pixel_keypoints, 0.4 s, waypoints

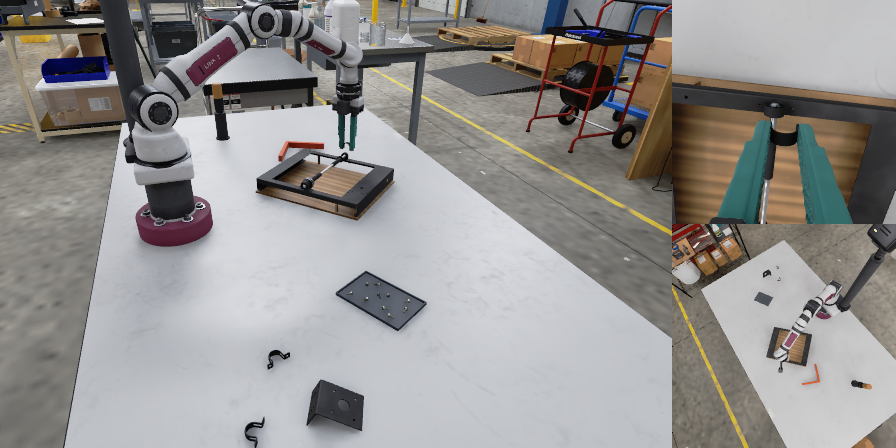R 32 -233 1311, -1 86 51, 90 24 -38, 22. Camera 575, 1 -86 -52

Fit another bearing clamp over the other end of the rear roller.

R509322509504382508513384510
